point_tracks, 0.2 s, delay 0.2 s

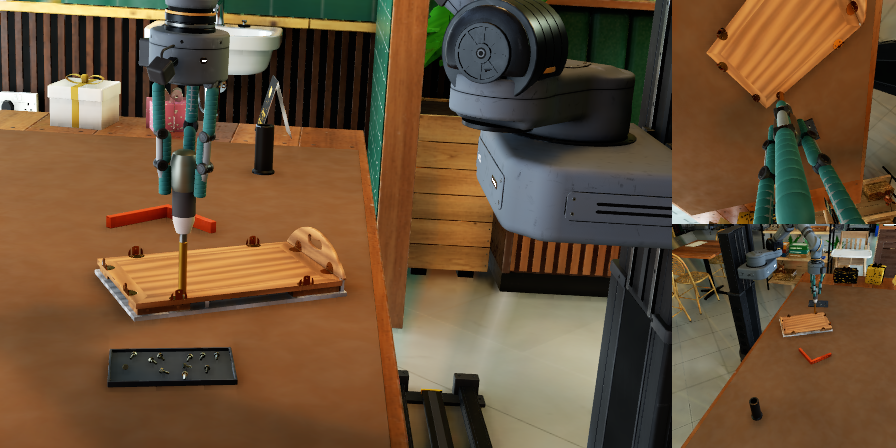R -198 -54 1385, -8 95 29, 88 -7 47, 37. Base. Camera 528, 6 -96 -28
0: (186.8, 90.7, 1.350)
1: (162.7, 182.6, 1.371)
2: (203.7, 180.3, 1.398)
base: (0.000, 0.000, 0.000)

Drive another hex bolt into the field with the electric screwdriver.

0: (188.1, 80.2, 1.349)
1: (170.2, 171.9, 1.374)
2: (199.0, 170.5, 1.393)
